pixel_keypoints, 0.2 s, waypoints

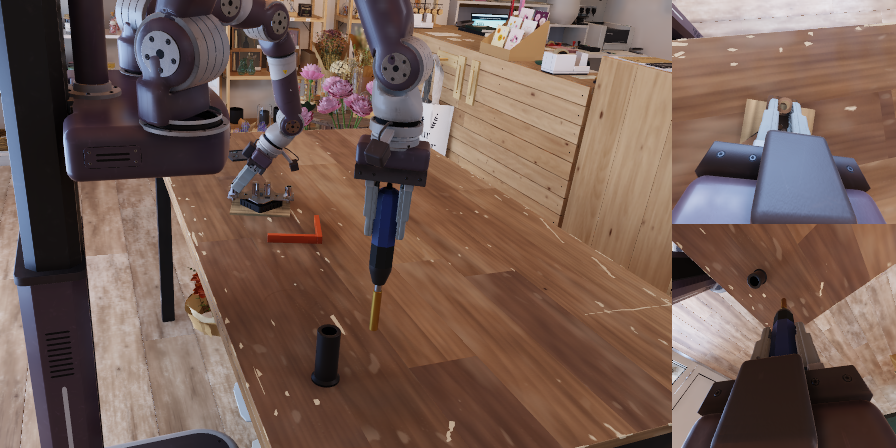R 68 3 883, -7 91 41, 99 13 -11, 33. L -261 -105 1689, -64 71 28, -5 -41 91, 18. Base. Camera 1426, 7 -91 -40

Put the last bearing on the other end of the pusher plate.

R557378500533499499562504500 L429390500403435504402446496
